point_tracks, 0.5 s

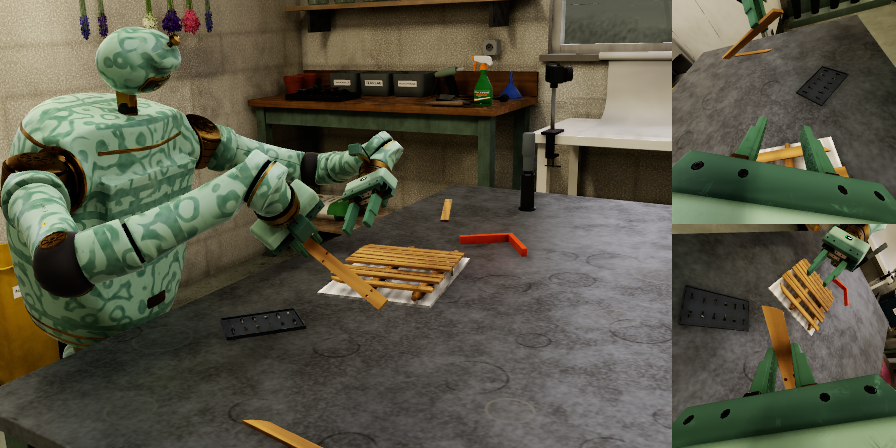R -46 33 1261, 32 45 83, 67 -73 14, 21. L 44 1 1517, -27 75 -60, -70 28 66, 47. Base. Camera 1314, -4 -96 -26
0: (280.5, 209.2, 1.161)
1: (299.5, 251.6, 1.258)
2: (315.7, 233.8, 1.264)
10: (371.4, 180.6, 1.589)
11: (345.4, 227.8, 1.539)
12: (369.0, 218.7, 1.495)
base: (0.000, 0.000, 0.000)

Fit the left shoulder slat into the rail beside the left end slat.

0: (269.1, 192.9, 1.199)
1: (292.4, 199.3, 1.316)
2: (311.0, 194.1, 1.302)
10: (343.1, 198.0, 1.566)
11: (304.6, 215.3, 1.476)
12: (334.4, 219.6, 1.452)
